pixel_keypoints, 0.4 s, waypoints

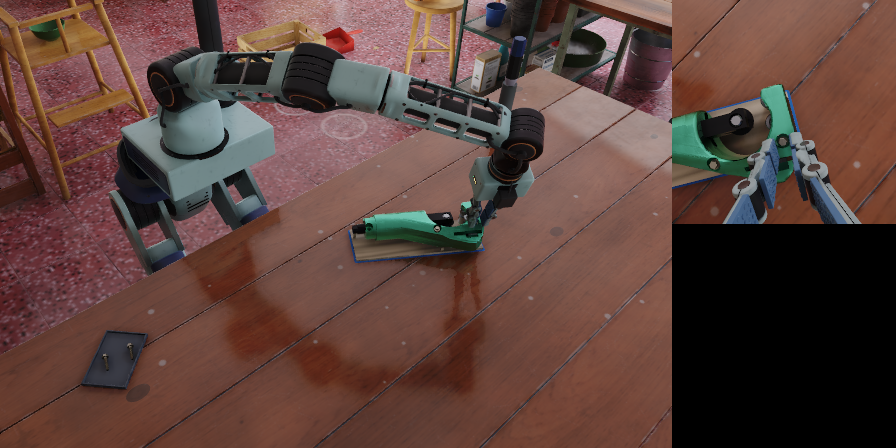R 293 -14 1195, -4 47 88, 99 -10 9, 16. Base. Camera 880, 0 -74 -68

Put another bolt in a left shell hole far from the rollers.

R674342400
